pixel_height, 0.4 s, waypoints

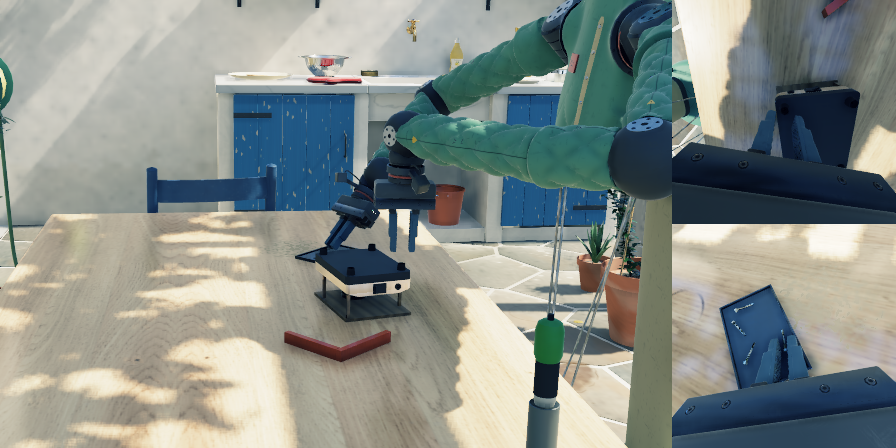R 2 575 2184, -55 71 -44, -62 0 78, 11. L 132 458 1736, -1 100 0, -100 -1 -3, 24. Camera 593, 0 24 97, 100 -2 0

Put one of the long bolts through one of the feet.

R332242017500501500489 L401244135
